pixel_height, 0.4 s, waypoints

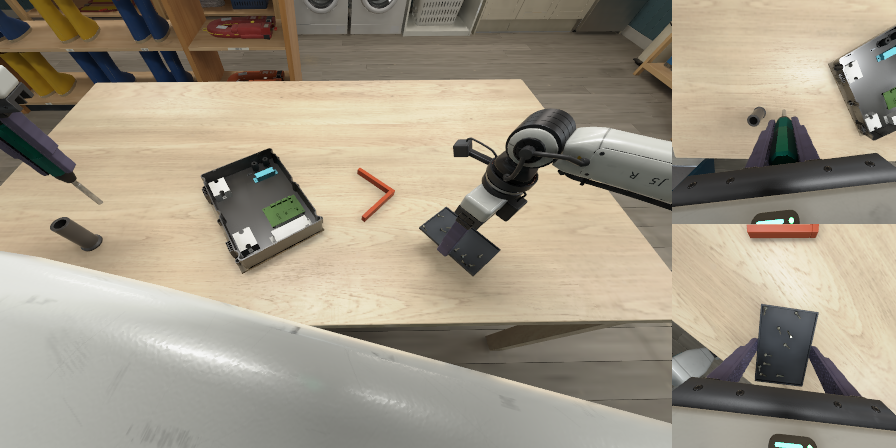R 272 481 278, 0 100 0, 79 0 61, 96. L -532 341 351, 0 100 0, 98 0 18, 29. Base. Camera 570, 0 84 54, 100 0 0

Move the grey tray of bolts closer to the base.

R434233070500483500490 L053164230500500500471 B501500500
